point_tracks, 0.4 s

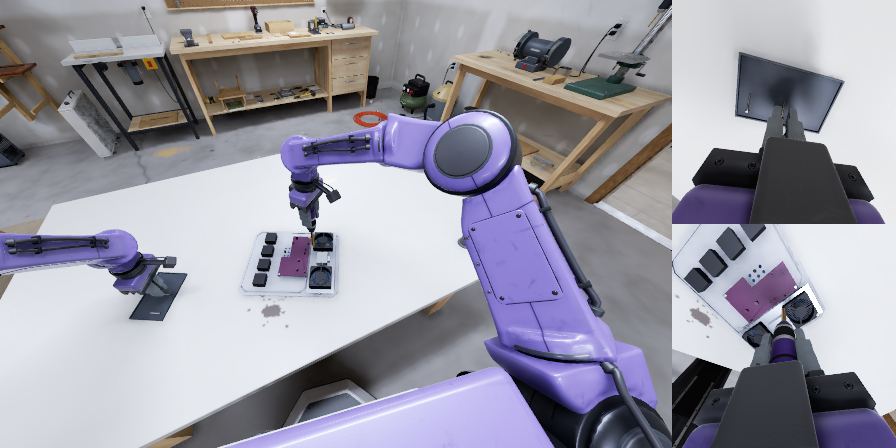R -75 -17 654, 0 66 75, 44 -68 59, 32. L -518 192 653, -8 65 75, -2 -75 66, 9. Base. Camera 659, 0 -66 -75
0: (305.2, 185.0, 0.563)
1: (304.8, 223.4, 0.638)
2: (313.9, 211.6, 0.669)
10: (132.6, 268.1, 0.563)
11: (159.8, 284.2, 0.663)
12: (154.8, 293.6, 0.644)
base: (0.000, 0.000, 0.000)

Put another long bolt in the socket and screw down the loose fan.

0: (305.8, 187.5, 0.568)
1: (308.2, 221.5, 0.652)
2: (311.6, 216.9, 0.664)
10: (132.6, 268.2, 0.563)
11: (159.8, 284.1, 0.663)
12: (154.7, 293.7, 0.644)
